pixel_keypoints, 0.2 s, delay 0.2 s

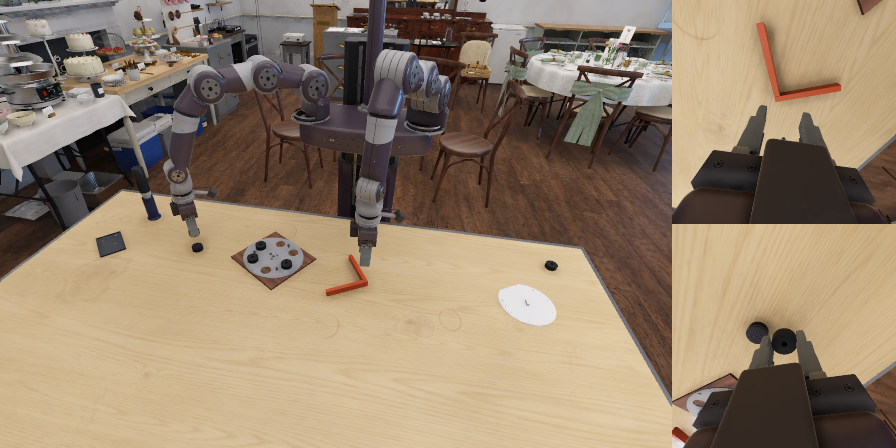R -488 19 1185, -2 80 60, -46 -54 71, 35. L 83 92 1008, -2 81 59, 3 -59 81, 48. Base. Camera 782, 2 -80 -59

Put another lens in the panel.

R350461503359510505357499499 L530493504527531503528554503 B519501500
